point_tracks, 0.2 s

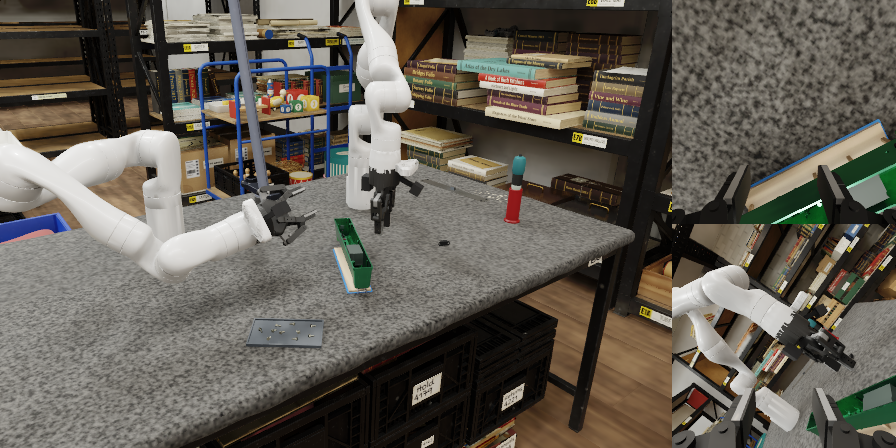R -76 -44 1225, 74 -37 56, 46 89 -2, 48. L 116 -3 1382, -1 93 37, -37 34 -87, 56. Camera 628, 1 -93 -37
0: (256.0, 223.2, 1.157)
1: (293.4, 189.5, 1.226)
2: (307.5, 216.8, 1.224)
10: (383.4, 175.5, 1.338)
11: (376.9, 227.0, 1.349)
12: (385.9, 216.8, 1.415)

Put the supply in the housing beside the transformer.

0: (256.1, 223.3, 1.157)
1: (293.4, 189.4, 1.226)
2: (307.6, 216.8, 1.224)
10: (395.5, 174.5, 1.365)
11: (385.8, 224.4, 1.380)
12: (400.3, 215.7, 1.438)
